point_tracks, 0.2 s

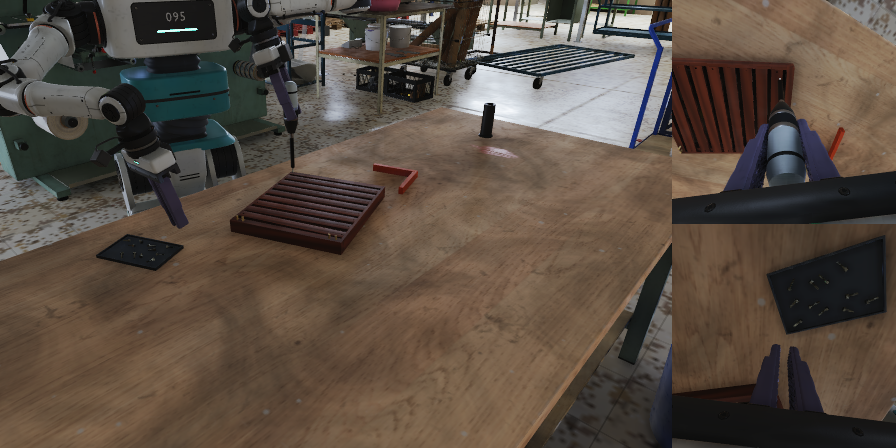R -329 -9 1056, 22 80 56, -70 -27 66, 11. L -108 -281 1271, 32 86 40, 18 -47 86, 37. Base. Camera 559, 0 -88 -47
0: (153.6, 169.4, 0.988)
1: (181.3, 220.6, 1.045)
2: (173.8, 216.7, 1.066)
10: (274.6, 64.6, 1.223)
11: (295.1, 108.3, 1.296)
12: (289.4, 114.7, 1.247)
base: (0.000, 0.000, 0.000)

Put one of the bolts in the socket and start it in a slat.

0: (156.1, 171.1, 0.981)
1: (175.0, 226.7, 1.030)
2: (171.5, 220.5, 1.055)
10: (274.5, 64.1, 1.223)
11: (293.1, 109.8, 1.280)
12: (291.1, 112.1, 1.262)
